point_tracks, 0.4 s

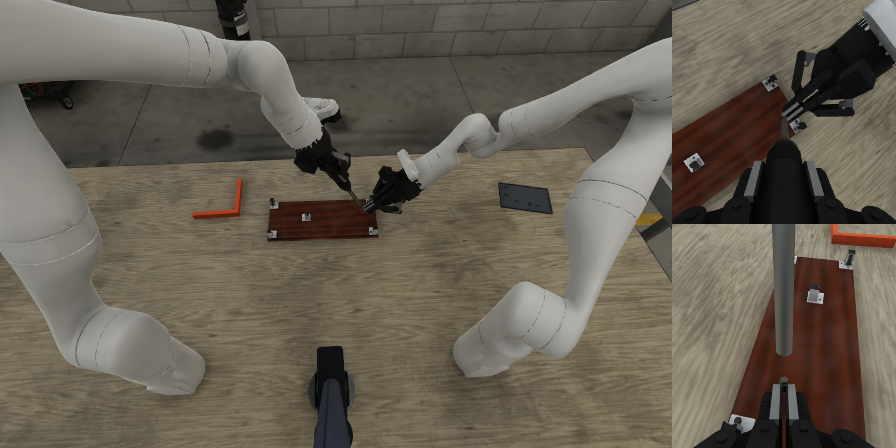R 98 -49 907, -75 49 44, -22 -82 53, 2. L 0 -119 759, 42 38 82, 81 26 -53, 28. Camera 813, 0 -55 -84
0: (408.3, 180.6, 0.854)
1: (372.2, 208.1, 0.902)
2: (369.9, 201.7, 0.913)
10: (309.6, 139.6, 0.660)
11: (343.5, 172.6, 0.746)
12: (326.4, 168.9, 0.772)

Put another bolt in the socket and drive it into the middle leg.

0: (408.3, 180.6, 0.854)
1: (372.1, 207.8, 0.902)
2: (370.0, 202.0, 0.913)
10: (314.0, 144.2, 0.674)
11: (341.9, 174.9, 0.767)
12: (334.7, 173.3, 0.778)
